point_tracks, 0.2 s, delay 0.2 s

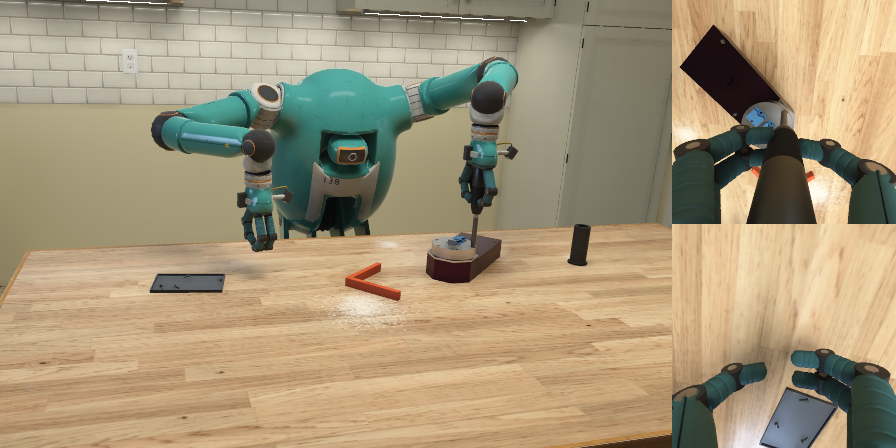R -178 55 1480, -5 95 31, 50 30 -81, 23, tips 0 -25 129, 12 15 130, -12 15 131. L 312 -42 1458, -4 96 29, 25 29 -93, 19, tips 0 20 129, 12 -17 129, -12 -15 129. Base. Camera 527, 4 -96 -28
0: (256.8, 196.0, 1.443)
1: (252.1, 244.1, 1.498)
2: (259.7, 250.4, 1.463)
3: (0.000, -0.025, 0.129)
4: (0.012, 0.015, 0.130)
5: (-0.012, 0.015, 0.131)
10: (481.7, 150.4, 1.423)
11: (479.9, 206.3, 1.440)
12: (472.1, 201.7, 1.476)
13: (0.000, 0.020, 0.129)
14: (0.012, -0.017, 0.129)
15: (-0.012, -0.015, 0.129)
base: (0.000, 0.000, 0.000)

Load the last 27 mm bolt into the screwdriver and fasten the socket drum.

0: (215.6, 203.5, 1.407)
1: (212.9, 253.6, 1.455)
2: (217.0, 257.3, 1.438)
3: (0.000, -0.011, 0.124)
4: (0.012, 0.005, 0.126)
5: (-0.012, 0.005, 0.126)
10: (481.6, 153.5, 1.425)
11: (478.2, 208.3, 1.449)
12: (473.5, 205.4, 1.471)
13: (0.000, 0.007, 0.123)
14: (0.012, -0.003, 0.123)
15: (-0.012, -0.006, 0.125)
